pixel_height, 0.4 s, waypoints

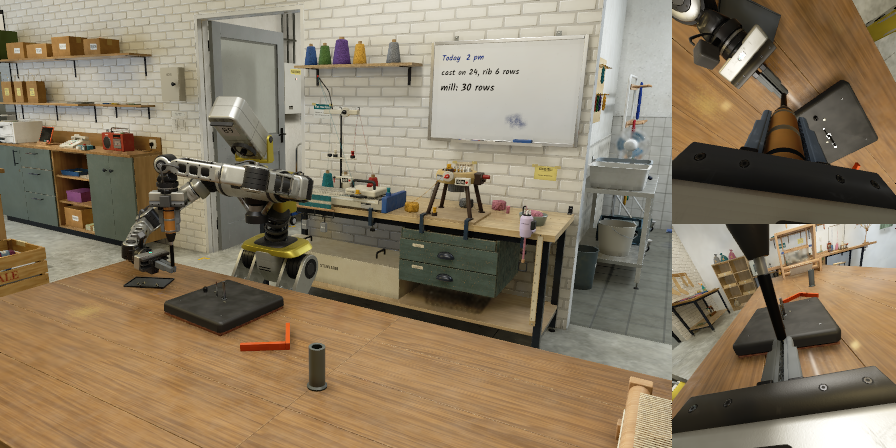R -546 569 1704, 83 15 -54, -54 -1 -84, 3. L -538 427 1702, 0 100 0, 100 0 2, 35. Base. Camera 666, 0 24 97, 100 0 0

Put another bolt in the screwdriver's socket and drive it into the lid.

R170267100500500499497 L170227237500498500490 B500500500
